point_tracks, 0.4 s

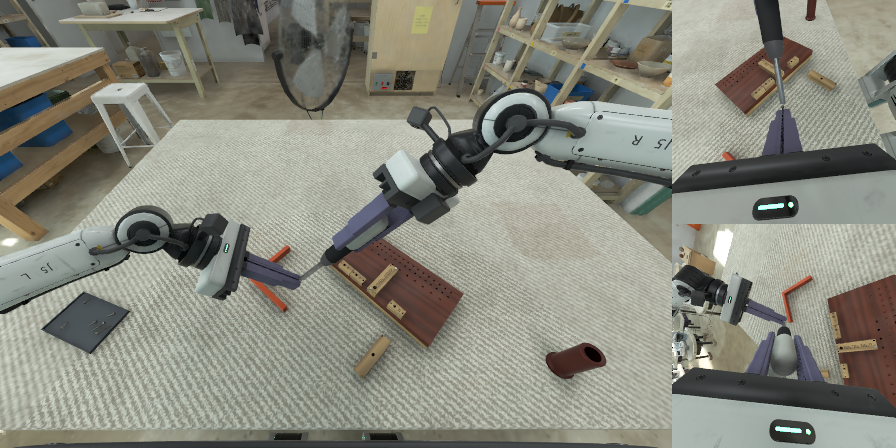R 24 30 401, -64 55 54, 72 17 67, 34. L -89 117 488, 71 43 55, 8 74 -67, 2. Base. Head 0 48. Camera 556, 0 -67 -74
0: (405.8, 197.6, 0.336)
1: (337.5, 238.9, 0.383)
2: (359.5, 242.8, 0.420)
10: (236.3, 260.3, 0.421)
11: (291.3, 285.1, 0.480)
12: (291.8, 275.7, 0.495)
base: (0.000, 0.000, 0.000)
head: (0.000, 0.837)

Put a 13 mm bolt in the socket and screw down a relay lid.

0: (402.7, 200.0, 0.340)
1: (342.2, 241.4, 0.398)
2: (350.5, 242.8, 0.411)
10: (236.1, 259.9, 0.420)
11: (291.3, 284.6, 0.480)
12: (291.8, 275.7, 0.494)
